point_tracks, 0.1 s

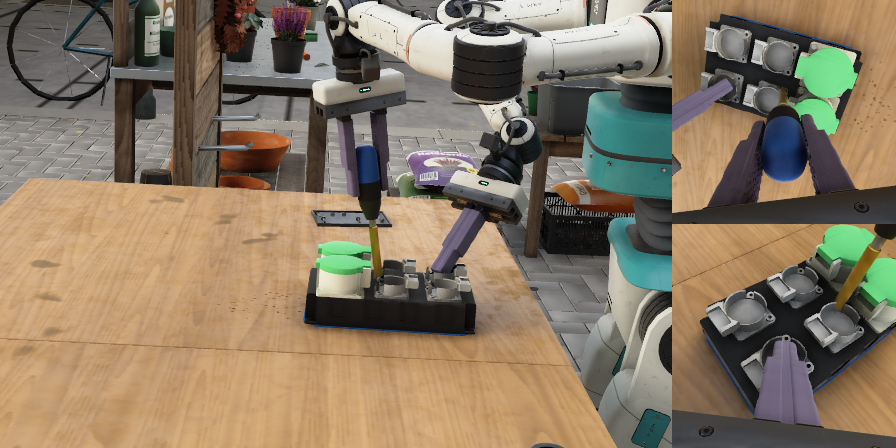R 165 69 1747, -53 79 -30, -72 -23 66, 0. L 48 -60 1692, 9 93 34, -93 21 -32, 36. Base. Camera 1363, 6 -96 -27
0: (478.4, 206.6, 1.784)
1: (445.6, 268.7, 1.740)
2: (435.6, 265.4, 1.754)
10: (359.6, 106.6, 1.651)
11: (349.6, 187.3, 1.684)
12: (383.4, 179.9, 1.701)
base: (0.000, 0.000, 0.000)

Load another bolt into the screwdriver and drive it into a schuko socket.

0: (478.2, 215.4, 1.788)
1: (446.6, 279.0, 1.748)
2: (436.7, 275.7, 1.761)
10: (357.2, 101.1, 1.645)
11: (351.5, 181.4, 1.681)
12: (379.5, 174.7, 1.695)
